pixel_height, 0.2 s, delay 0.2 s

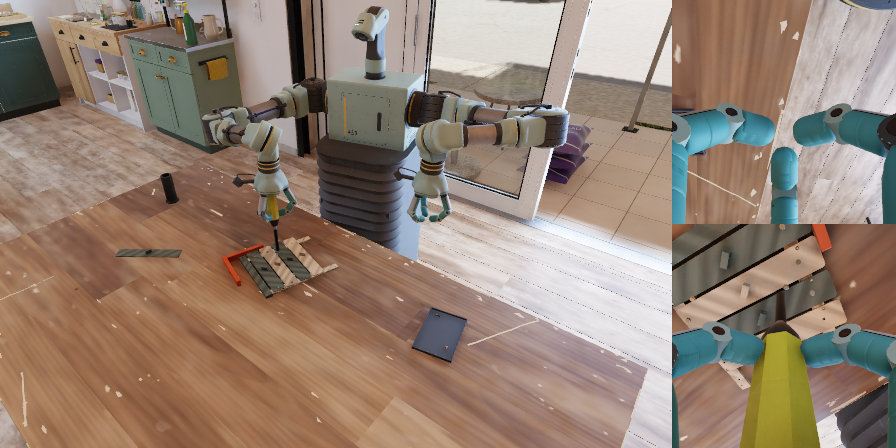R -196 691 1072, -1 100 -1, 43 1 90, 25, tips 0 -23 133, 17 10 132, -16 9 131. L 229 671 1007, -1 100 0, -3 0 100, 15, tips 0 15 132, 13 -8 133, -14 -8 133. Base. Camera 844, -1 56 83, 100 3 0

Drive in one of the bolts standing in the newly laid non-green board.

R273215151501501500485t500509495i492491492m508492492 L425218173 B500500500
